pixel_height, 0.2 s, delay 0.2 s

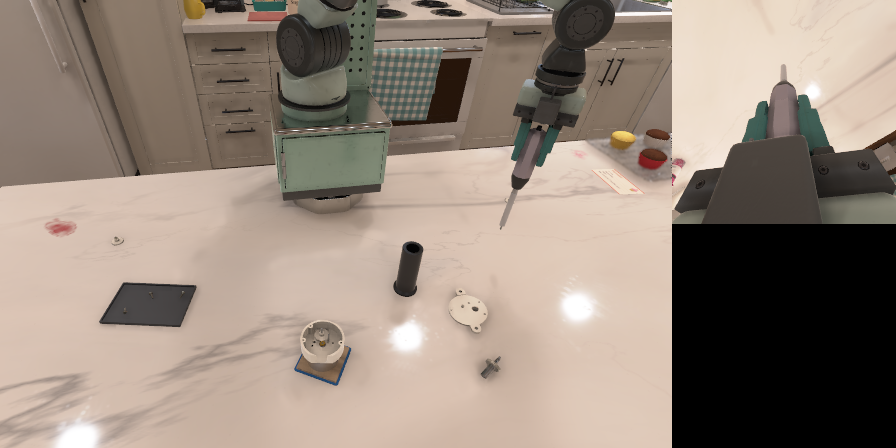R 358 338 620, 0 100 0, -89 0 46, 32. Camera 596, 1 63 77, 100 -2 0

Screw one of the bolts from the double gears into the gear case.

R507171268499514500483
